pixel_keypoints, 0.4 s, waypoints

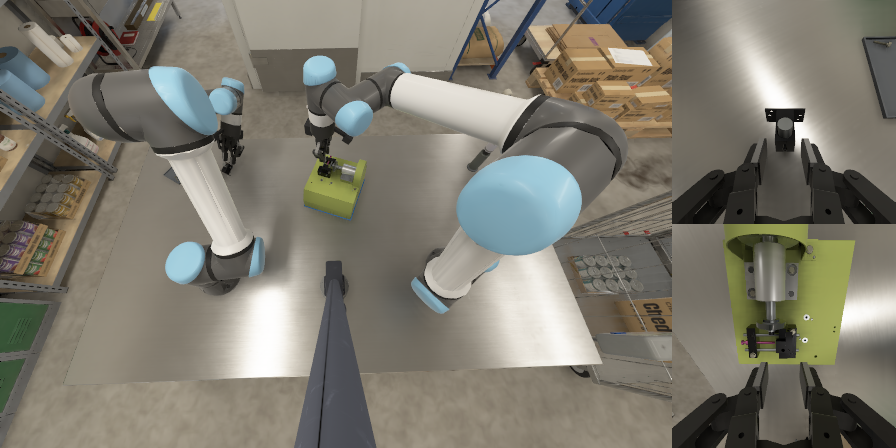R -41 -247 777, -1 38 93, -32 88 -36, 33. L -463 -287 971, -31 79 53, -86 -47 20, 36. Camera 840, 0 -39 -92

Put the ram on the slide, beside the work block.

R486352500 L395366512388403511398411511
